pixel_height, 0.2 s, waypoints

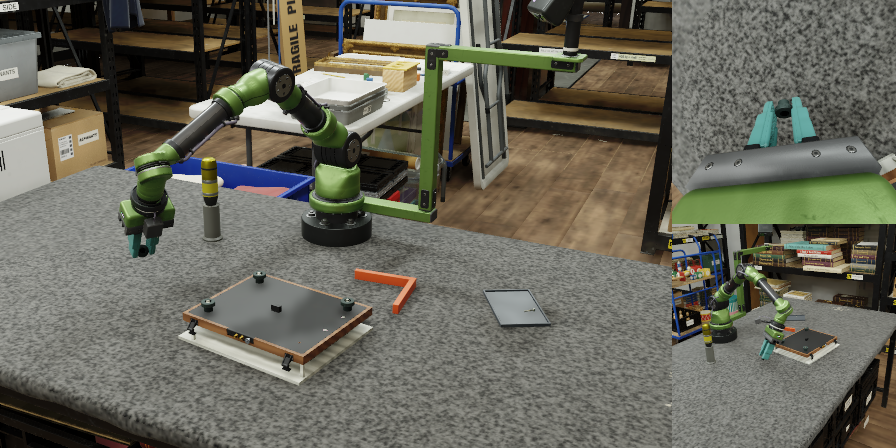R -383 633 1479, -25 88 39, 85 1 53, 24. Camera 731, 0 36 93, 100 -1 0

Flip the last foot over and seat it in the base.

R173256105480499488476
